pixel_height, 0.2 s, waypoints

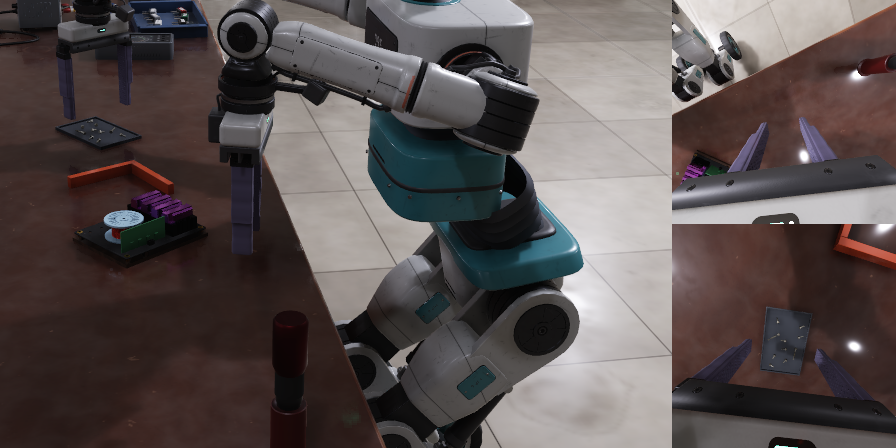R -432 698 2018, 0 100 0, -68 0 -73, 118. L -90 590 1243, -1 100 1, -7 1 -100, 58. Base. Camera 758, 2 42 91, 100 -4 0

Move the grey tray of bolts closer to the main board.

R097104060500500500500 L255238174499496499500
